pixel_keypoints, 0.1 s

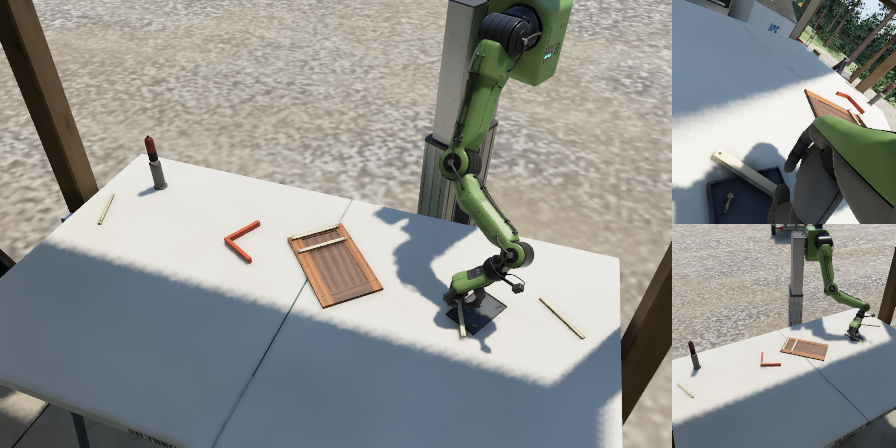R 338 225 1527, -5 75 66, -100 -8 2, 8, tips 18 31 106, 18 63 108, 7 43 74, -10 40 66. Base. Camera 1197, -1 -76 -65

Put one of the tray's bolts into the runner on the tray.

R633574497627621497620620497t500500500i500500500m500500500r500500500 B500500500
